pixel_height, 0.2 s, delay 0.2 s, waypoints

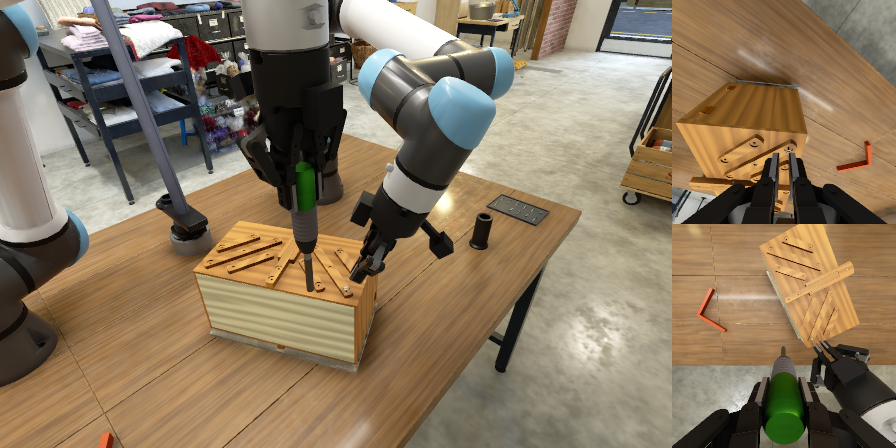R -46 210 385, 0 100 1, 69 -1 72, 31. L 31 393 451, -38 92 9, -20 2 -98, 10. Camera 619, -1 57 82, 100 3 0

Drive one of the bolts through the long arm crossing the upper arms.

R340185381499500499490 L387241241516465503499
